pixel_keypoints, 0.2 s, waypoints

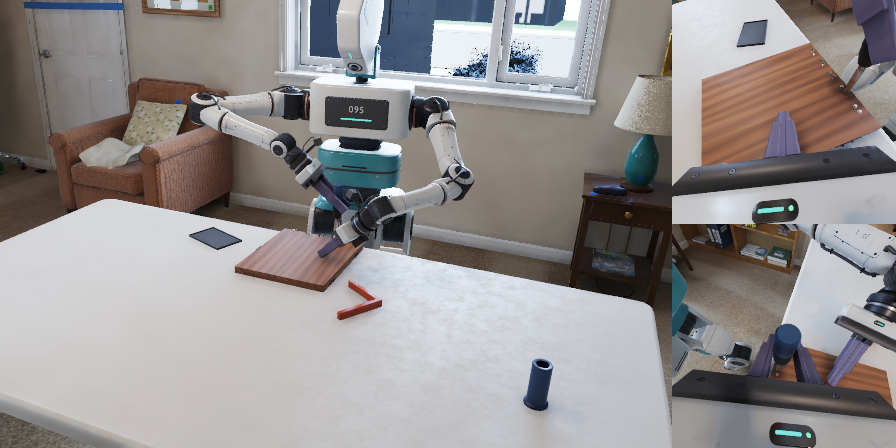R 24 -53 1832, 70 70 10, -22 35 -91, 32. L -37 82 1750, -61 46 65, 59 -28 76, 0. Base. Camera 767, 3 -93 -37

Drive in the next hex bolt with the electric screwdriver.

R479434501508473498505479505 L512514501488541501484544501 B500500500
